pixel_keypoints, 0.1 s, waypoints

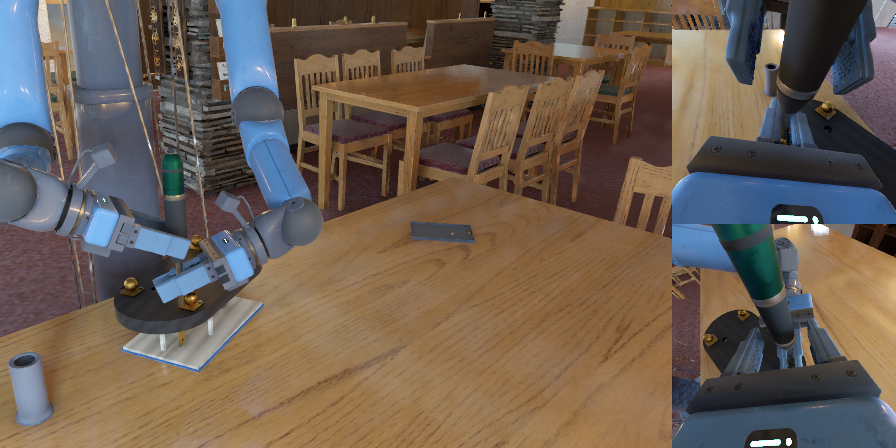R -234 22 872, 79 28 54, 46 30 -83, 62. L -249 94 890, -86 43 -26, -41 -28 87, 14. Base. Camera 573, 3 -92 -38

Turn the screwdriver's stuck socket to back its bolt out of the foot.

R253484500331508500344535500 L403539500329589494331597507 B500500500
